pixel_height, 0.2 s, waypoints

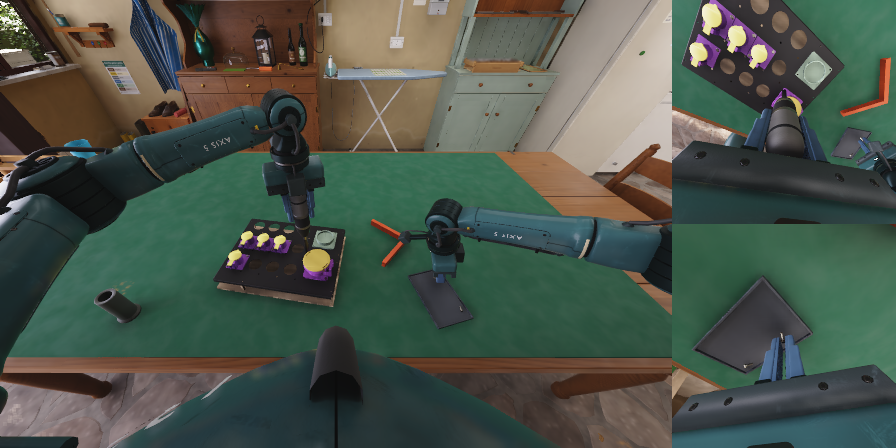R 277 513 331, 26 97 -6, 21 0 98, 6. L -78 330 375, 3 100 -3, 97 -2 26, 35. Base. Head 0 44. Camera 539, 0 70 72, 100 0 0

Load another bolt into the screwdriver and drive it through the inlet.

R438277018500494500494 L300212210500498499490 B500500500
